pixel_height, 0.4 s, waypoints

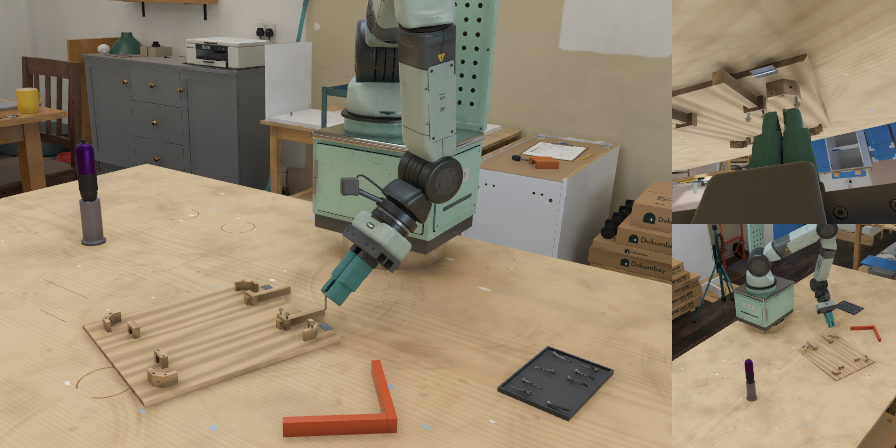R 8 417 904, -61 74 -29, 44 1 -90, 6. Camera 485, 1 33 95, 100 -2 0

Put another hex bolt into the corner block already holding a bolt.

R322302054503496502494
